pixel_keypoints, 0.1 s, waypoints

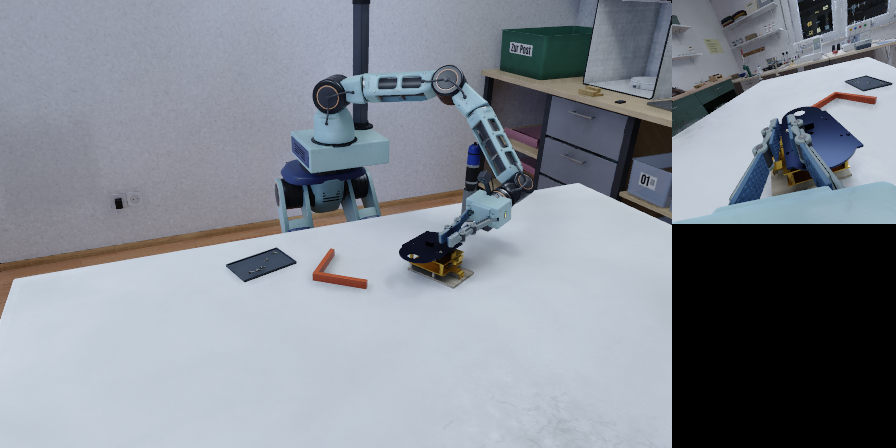R 267 30 1248, -74 44 -51, -66 -31 68, 14. Base. Camera 663, -1 -90 -43

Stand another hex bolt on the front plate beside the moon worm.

R645481501620516501608509501 B500500500
